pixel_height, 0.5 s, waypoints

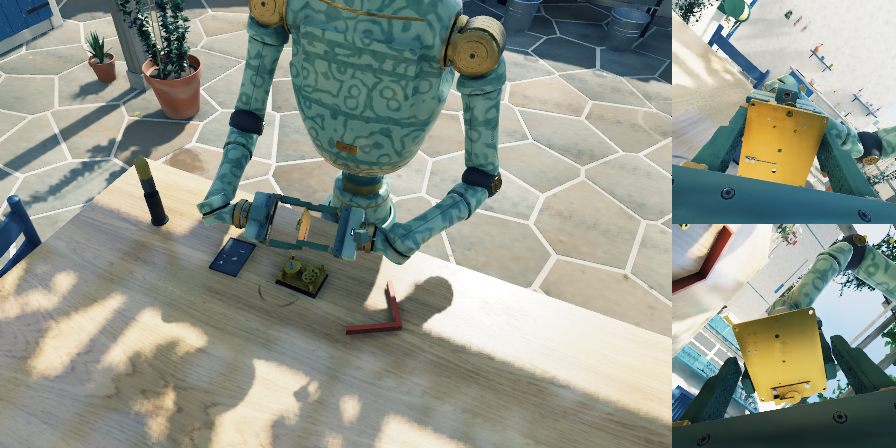R -53 797 752, 97 0 -24, 21 -50 84, 90. L -41 777 736, -97 0 24, 20 -50 84, 73. Base. Camera 983, 2 72 69, 100 -3 0

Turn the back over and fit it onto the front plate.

R301225186500500500453 L306224206500500500490 B500500500
